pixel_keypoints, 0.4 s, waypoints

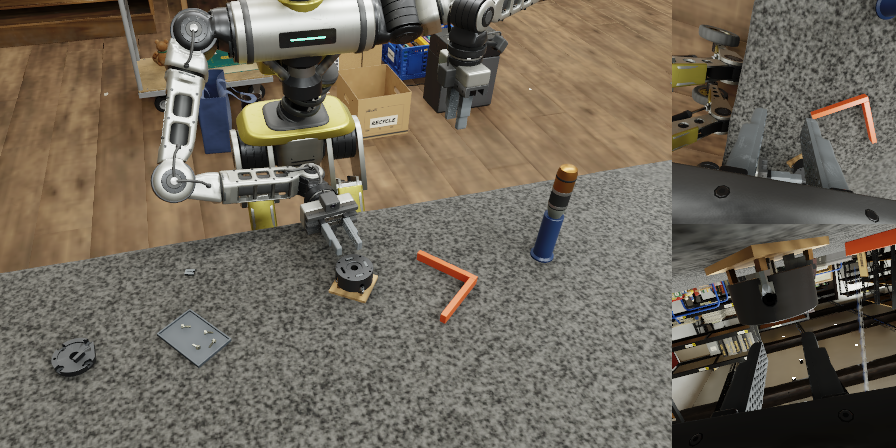R 22 41 1144, 38 65 -65, 92 -24 30, 32. L 236 -209 1151, 0 77 64, 33 61 -72, 31. Base. Camera 842, 1 -77 -64

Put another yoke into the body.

R488466499498529499522519499 B500500500
